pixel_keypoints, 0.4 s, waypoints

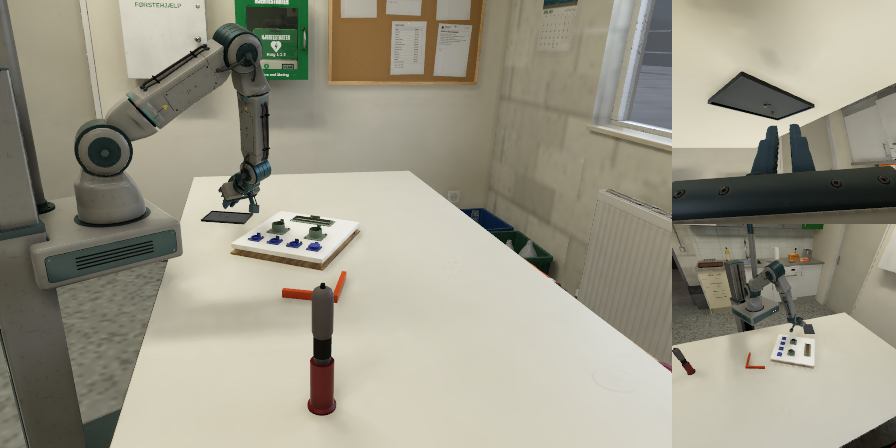R -341 -64 1599, -50 40 76, -76 22 -61, 12. Base. Camera 569, 2 -94 -34

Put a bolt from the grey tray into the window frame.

R391465536391475542381477547 B500500500
